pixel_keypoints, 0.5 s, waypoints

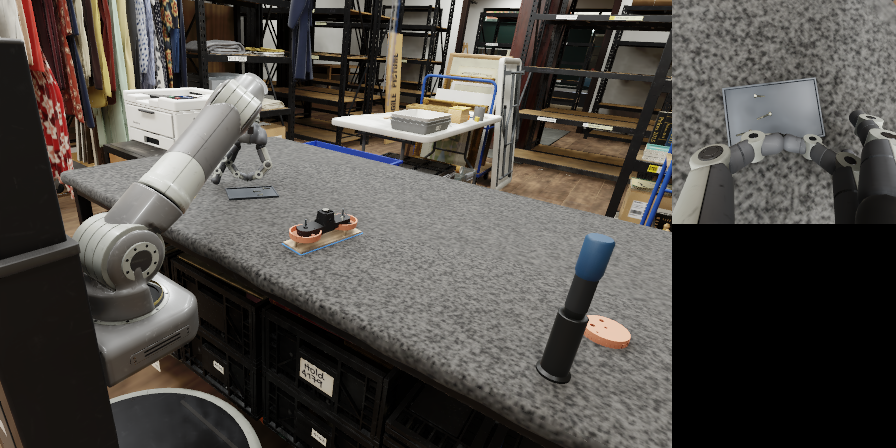R -277 -139 1266, -4 100 0, -98 -4 -20, 0, tips 0 -12 158, 30 94 177, 0 7 160, -30 95 176. Base. Camera 427, 7 -92 -40

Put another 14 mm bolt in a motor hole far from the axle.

R424362451418422460413420468t500510494i500500500m500485491r500500500
